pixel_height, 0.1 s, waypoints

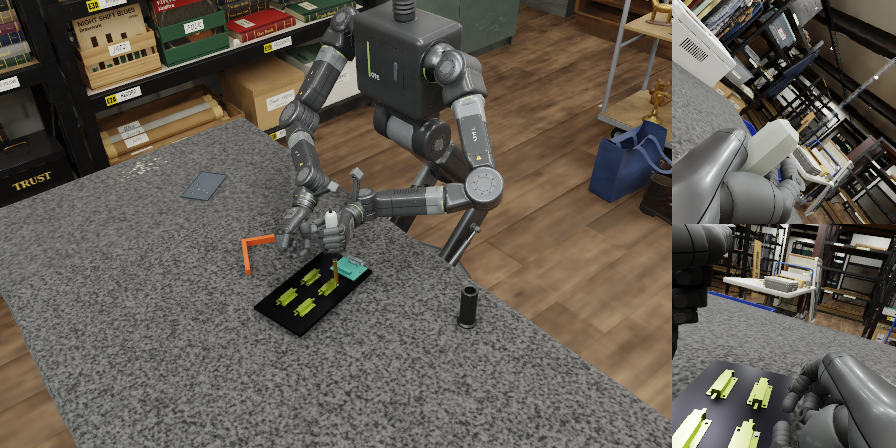R -156 1087 1254, 12 82 -56, -70 -33 -63, 1, tips 18 35 107, 18 60 108, 6 43 74, -10 40 66, -22 39 60. L -122 951 1185, -93 -5 -36, -37 14 92, 0, tips 35 -65 102, 20 -40 65, 5 -38 65, -10 -35 61, -22 -33 58. Base. Camera 1155, -3 61 79, 100 5 0

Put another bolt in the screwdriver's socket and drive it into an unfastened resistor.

R297259068500501499499t500500500i500500500m500499499r499501499l500500500 L305234203501500502500t500500500i500493494m500491495r499492494l500493491 B500499500
